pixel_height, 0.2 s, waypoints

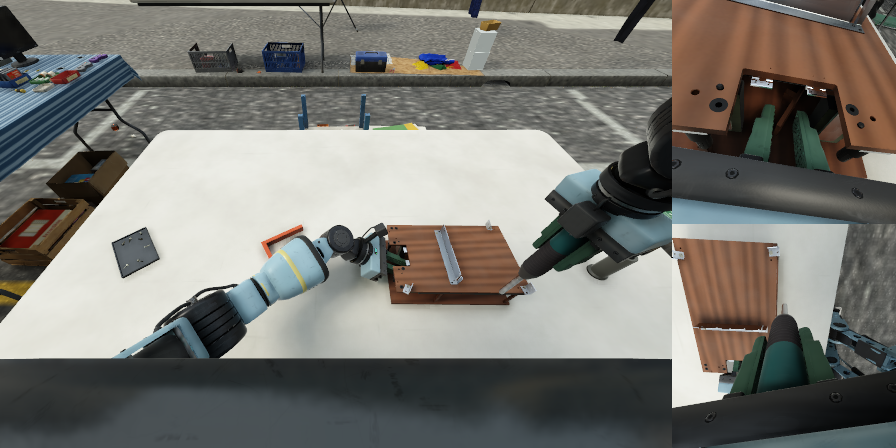R 344 326 200, 4 100 1, 26 0 -96, 32. L 181 583 310, 88 47 -8, -9 -1 -100, 21. Base. Camera 608, 0 78 62, 100 0 0

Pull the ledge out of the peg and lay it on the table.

R553251283500500500468 L404267026500500500500 B500500500
